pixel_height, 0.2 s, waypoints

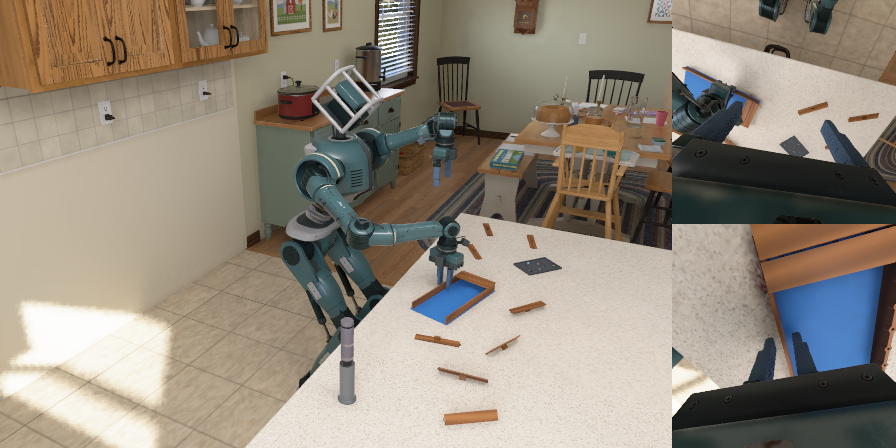R 374 956 1744, 0 100 0, 72 0 -69, 24. L 381 647 1957, 0 100 0, 48 0 88, 110. Base. Camera 985, 0 39 92, 100 0 0

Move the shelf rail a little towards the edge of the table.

R443282024500500500500 L441177338
